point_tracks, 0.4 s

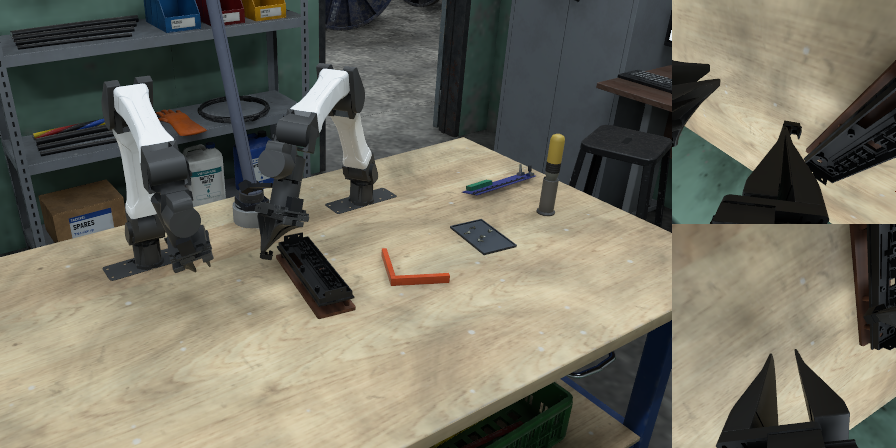R -276 82 1423, 26 81 53, 93 -35 8, 28. L -151 46 1465, -18 98 4, 78 12 62, 0. Camera 853, 0 -88 -48
0: (177.8, 215.1, 1.360)
1: (188.8, 267.3, 1.421)
2: (211.0, 259.0, 1.425)
10: (273.2, 188.5, 1.461)
11: (267.0, 245.2, 1.472)
12: (258.9, 244.2, 1.459)

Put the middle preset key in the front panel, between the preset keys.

0: (184.6, 205.8, 1.347)
1: (196.0, 265.0, 1.381)
2: (215.8, 253.8, 1.404)
10: (296.2, 191.9, 1.464)
11: (303.8, 245.2, 1.503)
12: (295.4, 246.9, 1.495)
